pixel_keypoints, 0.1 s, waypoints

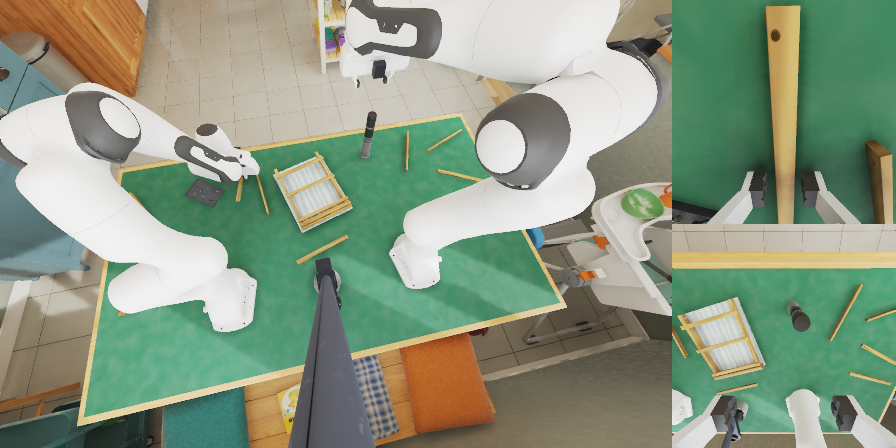R 112 -448 702, 0 36 93, 98 -19 8, 80. L -436 -216 1017, 0 37 93, 100 0 0, 29. Camera 887, 0 -36 -93

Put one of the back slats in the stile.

R541221500 L392403502409428502399428502
